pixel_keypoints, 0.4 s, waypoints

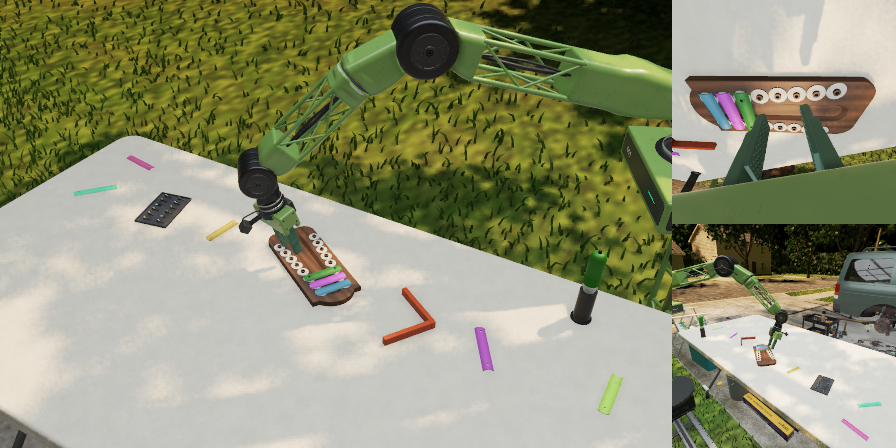R -108 58 1712, 29 71 64, -64 -35 68, 40. Base. Camera 1123, 1 -81 -59

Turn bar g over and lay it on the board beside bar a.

R406465519422525526406513516 B500500500
